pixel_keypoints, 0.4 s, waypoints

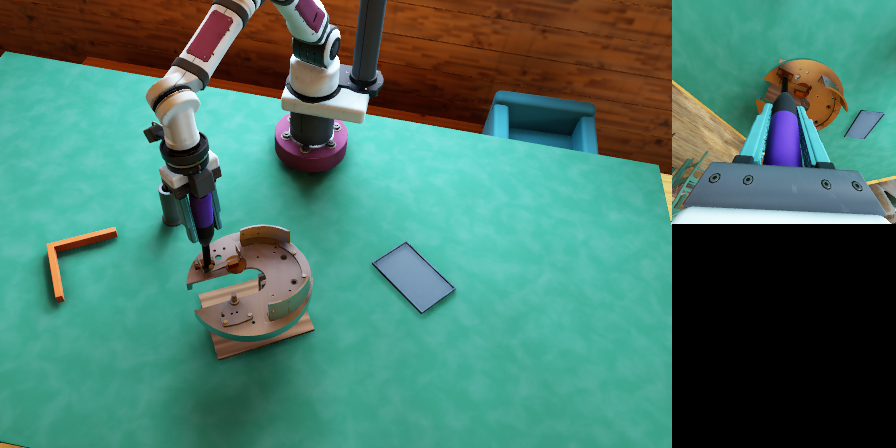R -215 7 1026, 3 72 69, 75 -47 46, 35. Camera 1042, 7 -63 -77

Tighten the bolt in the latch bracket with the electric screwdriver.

R355425506364513513375504498
